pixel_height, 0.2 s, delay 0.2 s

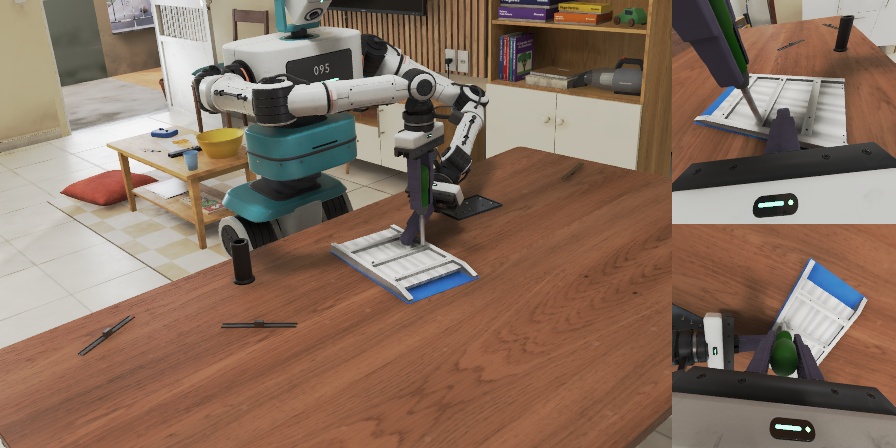R 146 591 1508, 0 100 -1, -61 -1 -79, 35. L 112 693 1539, -55 46 -70, -79 0 62, 0. Base. Camera 722, -3 39 92, 100 7 0

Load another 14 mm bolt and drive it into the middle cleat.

R420202127501500500465 L406239026501500500500 B500500500
